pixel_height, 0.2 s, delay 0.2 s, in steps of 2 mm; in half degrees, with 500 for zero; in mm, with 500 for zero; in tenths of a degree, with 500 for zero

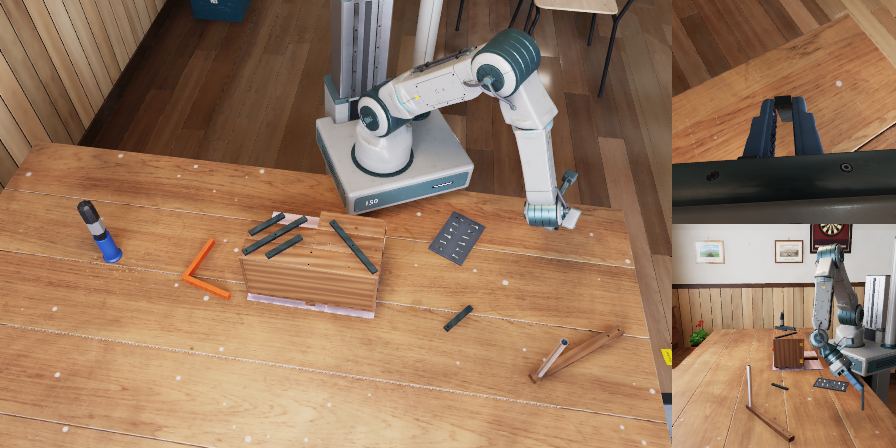R 563 1072 853, 50 68 53, 80 -12 -59, 13. Base. Camera 1937, 0 80 60, 100 0 0

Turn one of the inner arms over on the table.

R549217423520504501496 B500500500
